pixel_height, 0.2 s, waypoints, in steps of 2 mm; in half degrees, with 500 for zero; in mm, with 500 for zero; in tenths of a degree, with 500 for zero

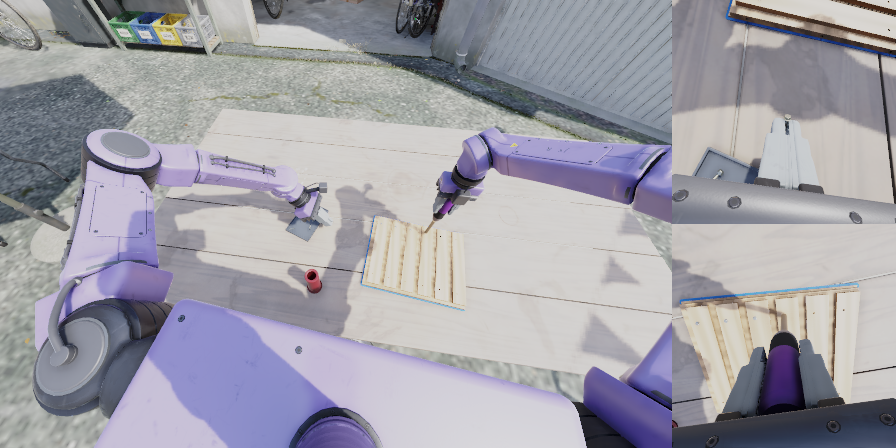R 312 538 369, 0 100 0, 99 0 -15, 31. L -28 657 394, 59 79 -16, -24 -1 -97, 2. Base. Camera 1468, 0 86 51, 100 0 0

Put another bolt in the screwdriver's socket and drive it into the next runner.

R442208463500500500490 L341222411486518456498 B500500500
